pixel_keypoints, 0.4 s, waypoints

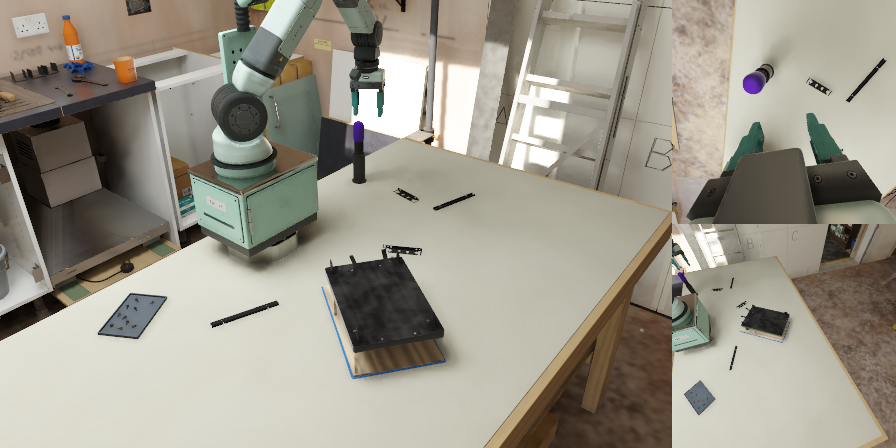R 95 -333 1741, 4 87 50, 97 9 -24, 62. Camera 838, -3 -87 -50

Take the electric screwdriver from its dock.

R520272535507331531534331537
